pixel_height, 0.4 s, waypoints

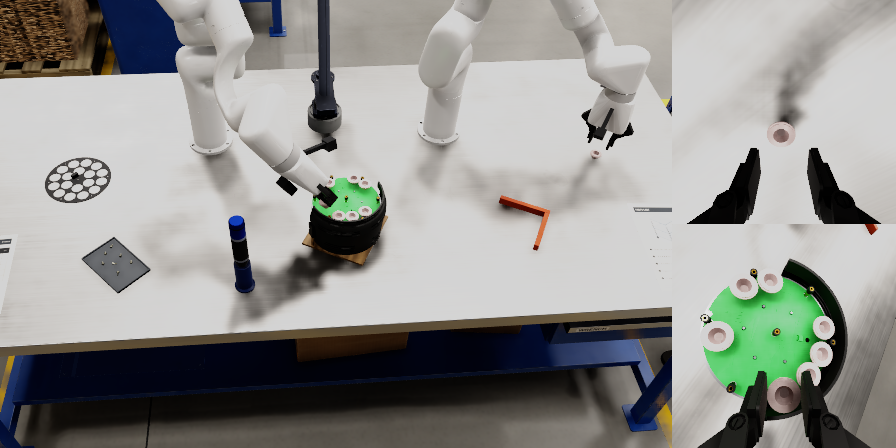R -9 1171 1114, 54 84 10, 56 -27 -78, 31. L 759 1269 1434, 0 100 0, -85 0 53, 44. Camera 1337, 1 75 66, 100 -2 0

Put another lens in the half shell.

R322196155500500500484
